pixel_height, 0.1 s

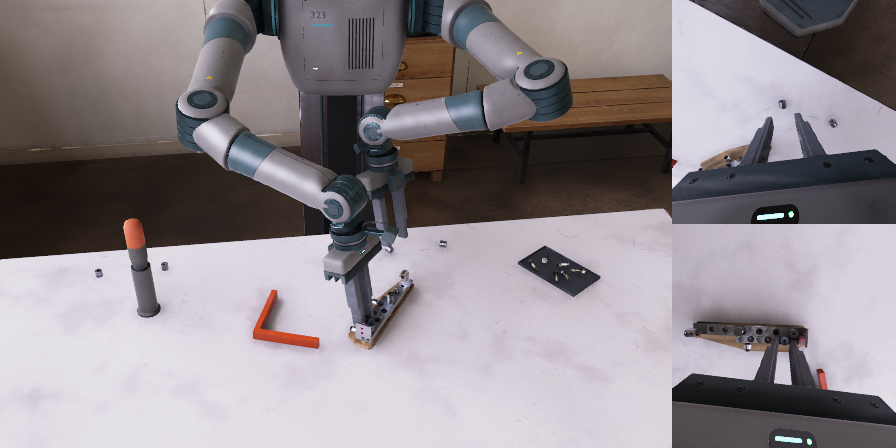R 46 990 1114, 15 98 -10, -55 0 -83, 20. L 123 981 1363, 16 97 -18, 76 -1 65, 40. Base. Camera 1032, 0 57 82, 100 1 0

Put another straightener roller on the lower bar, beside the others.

R362310052500500500500 L392237045497502499486 B500500500
